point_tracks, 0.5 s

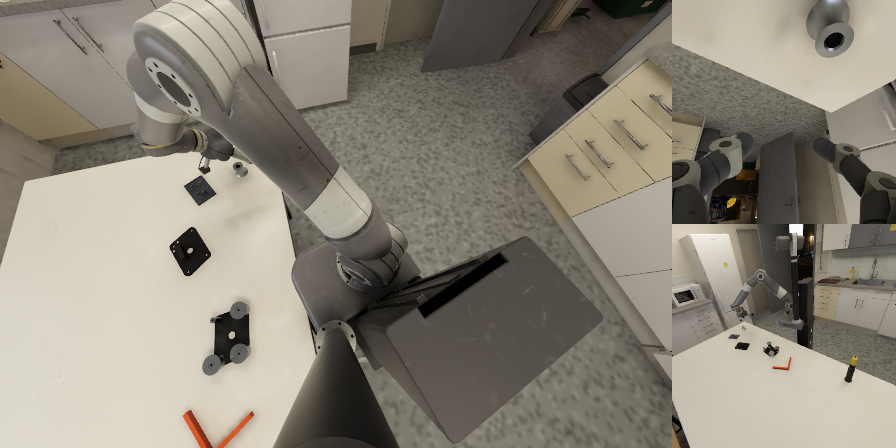R -308 -266 780, 40 -21 89, -75 -63 19, 61, tips 0 -44 175, 30 125 157, 0 41 178, -30 125 156. Base. Head -30 68. Camera 764, 0 -37 -93
0: (216.6, 142.7, 0.673)
1: (254.6, 153.2, 0.773)
2: (238.6, 140.0, 0.788)
3: (0.000, -0.044, 0.175)
4: (0.030, 0.125, 0.157)
5: (0.000, 0.041, 0.178)
6: (-0.030, 0.125, 0.156)
base: (0.000, 0.000, 0.000)
head: (-0.524, 1.188)

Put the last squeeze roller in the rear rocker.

0: (199.1, 158.5, 0.702)
1: (237.8, 162.8, 0.800)
2: (220.9, 151.3, 0.813)
5: (0.000, 0.042, 0.178)
